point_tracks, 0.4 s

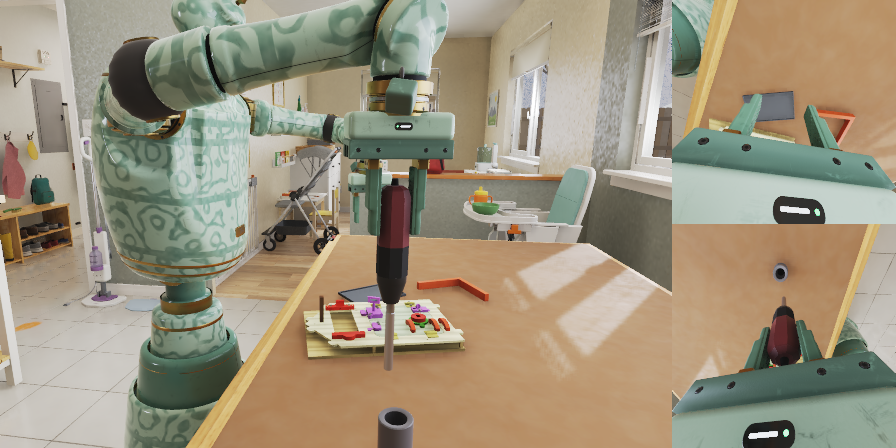R 65 -1 494, -1 98 22, -99 2 -12, 34. L 91 -17 1204, 0 98 20, 98 -4 19, 60. Base. Camera 410, 0 -98 -20
0: (397.3, 112.4, 0.468)
1: (416.2, 221.9, 0.498)
2: (369.2, 222.6, 0.491)
10: (369.1, 173.0, 1.180)
11: (382.4, 216.3, 1.212)
12: (354.1, 217.4, 1.197)
base: (0.000, 0.000, 0.000)

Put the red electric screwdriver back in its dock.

0: (398.8, 109.7, 0.443)
1: (414.7, 225.5, 0.471)
2: (374.1, 226.3, 0.466)
10: (369.1, 173.0, 1.180)
11: (382.3, 216.4, 1.212)
12: (354.0, 217.4, 1.197)
